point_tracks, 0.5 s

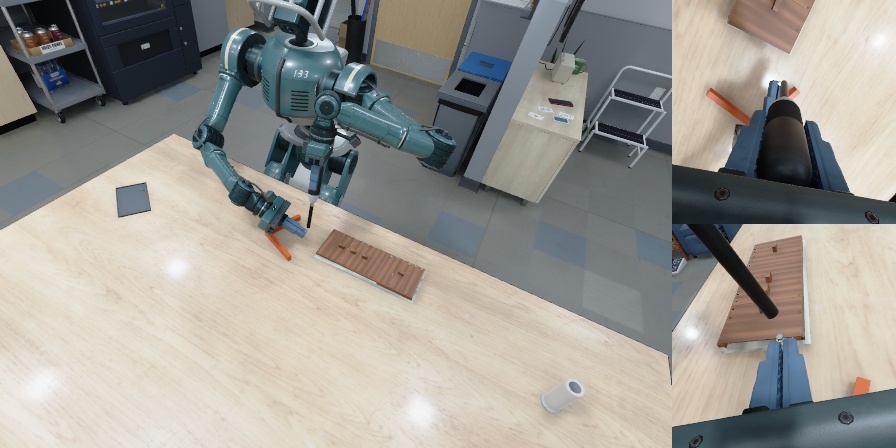R -102 25 1067, 83 55 13, -33 66 -68, 2. L -57 -112 972, -18 85 49, -21 46 -86, 33. Base. Camera 1612, 9 -70 -71
0: (266.6, 209.3, 1.051)
1: (302.2, 229.0, 1.074)
2: (299.4, 233.9, 1.060)
10: (321.1, 139.1, 0.912)
11: (311.6, 185.3, 0.949)
12: (316.7, 178.4, 0.994)
base: (0.000, 0.000, 0.000)

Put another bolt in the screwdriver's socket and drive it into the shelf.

0: (266.6, 209.2, 1.051)
1: (302.1, 229.1, 1.074)
2: (299.5, 233.6, 1.060)
10: (321.2, 144.1, 0.924)
11: (311.8, 186.9, 0.975)
12: (314.2, 184.3, 0.992)
